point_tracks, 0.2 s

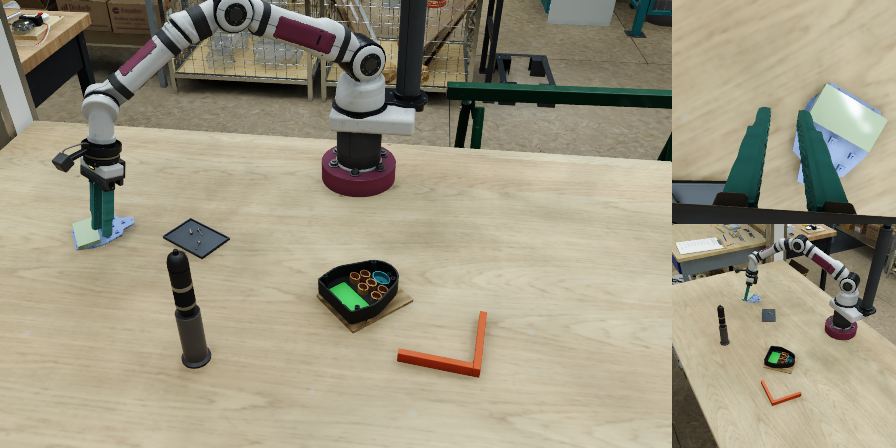R -451 5 1219, -16 89 43, -77 -39 51, 24. Camera 795, 0 -80 -60
0: (100.8, 168.0, 1.168)
1: (107.5, 230.1, 1.208)
2: (94.3, 221.3, 1.231)

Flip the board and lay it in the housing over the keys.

0: (80.6, 169.8, 1.183)
1: (81.5, 231.5, 1.220)
2: (71.8, 221.3, 1.245)
